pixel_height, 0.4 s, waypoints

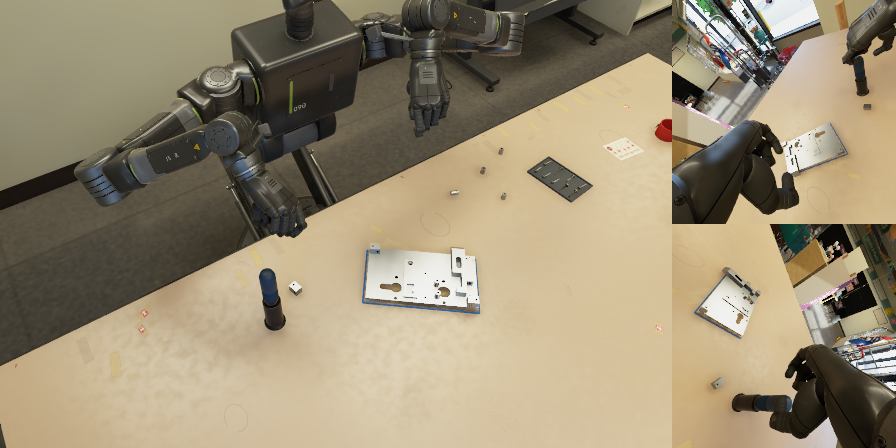R -118 830 666, -12 95 -27, 91 -1 -41, 16, tips 17 25 106, 17 69 108, 6 43 74, -10 40 66, -21 39 60. L 164 725 866, 0 100 1, -7 -1 100, 17, tips 17 -24 107, 17 -69 108, 6 -43 74, -10 -40 66, -22 -39 60. Base. Camera 1057, 0 77 64, 100 0 0

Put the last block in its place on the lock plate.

R269231235516548488499t500500500i500501500m500500500r500500499l500500500 L360171285499532500500t500500500i500500500m500500500r500500500l500500500 B500500500
